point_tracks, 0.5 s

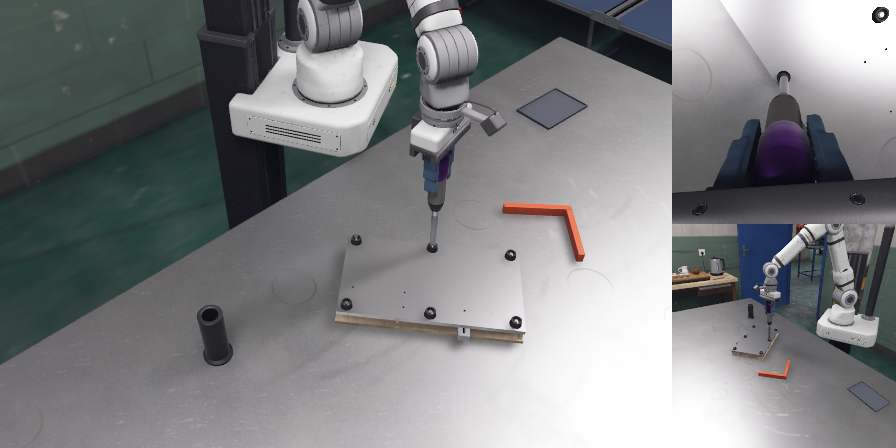R 166 -76 1054, 5 72 70, -59 59 -56, 34. Base. Camera 1651, 0 -71 -71
0: (441.4, 115.6, 0.971)
1: (444.9, 167.8, 1.070)
2: (428.4, 185.9, 1.039)
base: (0.000, 0.000, 0.000)

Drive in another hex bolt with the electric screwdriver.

0: (452.6, 117.5, 0.969)
1: (445.6, 174.5, 1.060)
2: (439.5, 181.2, 1.048)
